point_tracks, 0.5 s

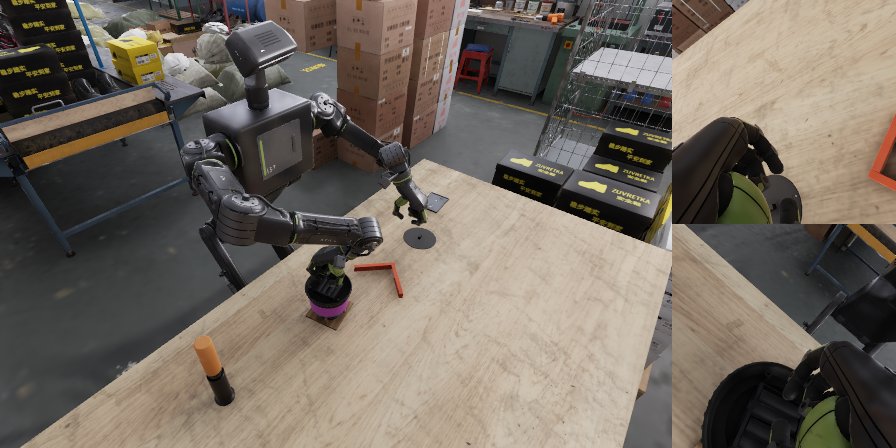R -29 163 1008, -2 84 54, -87 -28 40, 9, tips 17 30 106, 18 64 108, 7 44 70, -10 41 60, -21 40 56. L 222 -8 1159, -14 71 69, -89 -40 24, 14, tips 17 -27 107, 17 -67 108, 7 -44 74, -10 -40 66, -21 -39 59. Base. Camera 884, -1 -77 -64
0: (324.8, 247.5, 0.943)
1: (329.2, 284.6, 1.002)
2: (319.9, 280.9, 1.014)
3: (0.017, 0.030, 0.106)
4: (0.018, 0.064, 0.108)
5: (0.007, 0.044, 0.070)
6: (-0.010, 0.041, 0.060)
7: (-0.021, 0.040, 0.056)
10: (416.7, 191.2, 1.076)
11: (400.7, 218.5, 1.163)
12: (410.7, 222.7, 1.155)
13: (0.017, -0.027, 0.107)
14: (0.017, -0.067, 0.108)
15: (0.007, -0.044, 0.074)
16: (-0.010, -0.040, 0.066)
17: (-0.021, -0.039, 0.059)
base: (0.000, 0.000, 0.000)

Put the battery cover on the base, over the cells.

0: (329.6, 237.9, 0.923)
1: (334.5, 276.7, 0.982)
2: (323.6, 272.4, 0.995)
3: (0.017, 0.027, 0.106)
4: (0.017, 0.067, 0.108)
5: (0.006, 0.044, 0.073)
6: (-0.010, 0.041, 0.064)
7: (-0.021, 0.039, 0.059)
10: (416.6, 191.2, 1.076)
11: (400.8, 218.5, 1.163)
12: (410.6, 222.7, 1.155)
13: (0.017, -0.028, 0.106)
